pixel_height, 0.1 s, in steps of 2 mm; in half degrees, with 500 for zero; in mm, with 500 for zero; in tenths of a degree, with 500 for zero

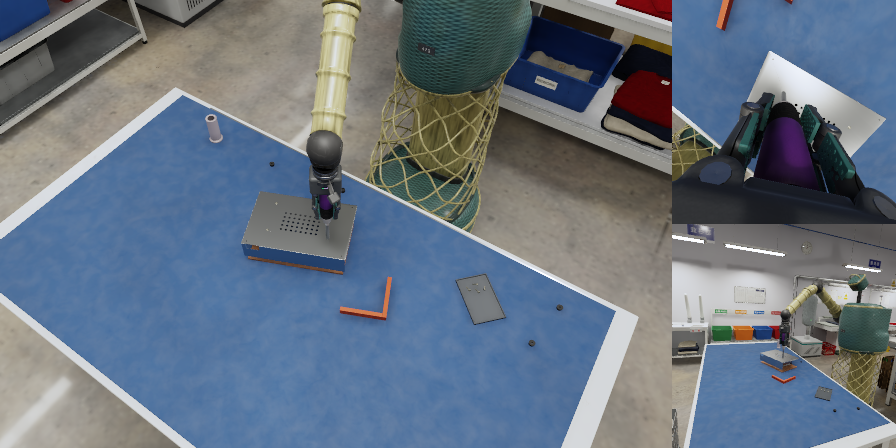R -34 1132 880, 0 100 0, -100 0 0, 34. Base. Camera 2132, -1 81 59, 100 1 0

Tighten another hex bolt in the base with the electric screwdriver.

R326207501500500500490 B500500500
